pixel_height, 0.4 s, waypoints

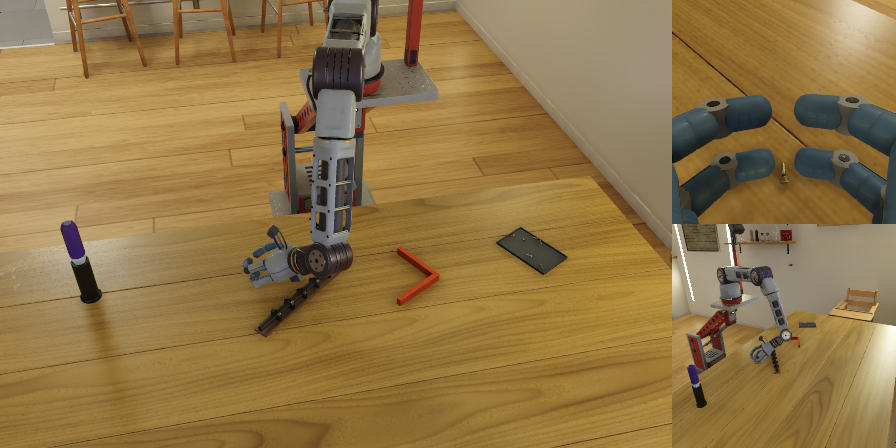R -187 1089 1142, -71 53 46, 55 1 84, 12, tips 18 -14 131, 18 14 130, -18 14 131, -18 -14 131. Base. Camera 1125, 0 64 76, 100 -1 0

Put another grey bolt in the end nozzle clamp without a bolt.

R255267027500500500499t500500500i500500500m500500500r500500500 B500500500
